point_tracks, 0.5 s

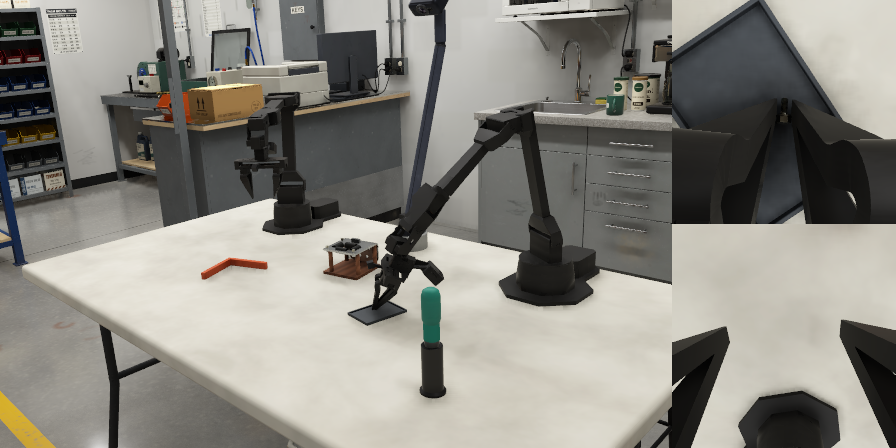R -211 -87 1918, 6 96 26, -99 1 17, 62. L 96 187 1530, -35 89 29, 7 -28 96, 8. Camera 632, -6 -96 -28
0: (259.0, 152.1, 1.886)
1: (276.4, 192.7, 1.911)
2: (249.0, 193.3, 1.925)
10: (395.9, 258.4, 1.495)
11: (376.3, 301.1, 1.544)
12: (376.2, 306.0, 1.517)

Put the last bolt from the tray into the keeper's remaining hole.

0: (259.0, 152.2, 1.886)
1: (276.4, 192.7, 1.911)
2: (249.0, 193.4, 1.925)
10: (395.2, 252.2, 1.493)
11: (375.9, 296.0, 1.537)
12: (375.7, 299.3, 1.518)
